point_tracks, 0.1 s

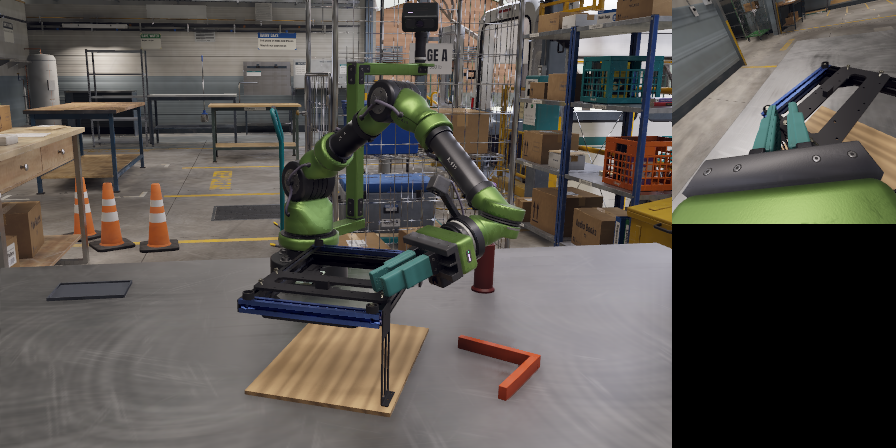R 66 76 855, -82 38 -43, -52 -17 84, 15. Camera 431, 0 -97 -22
0: (450.7, 244.3, 0.907)
1: (392.1, 283.6, 0.841)
2: (376.6, 277.1, 0.870)

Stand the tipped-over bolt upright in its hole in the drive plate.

0: (450.4, 236.1, 0.905)
1: (392.5, 274.8, 0.837)
2: (375.0, 268.3, 0.871)
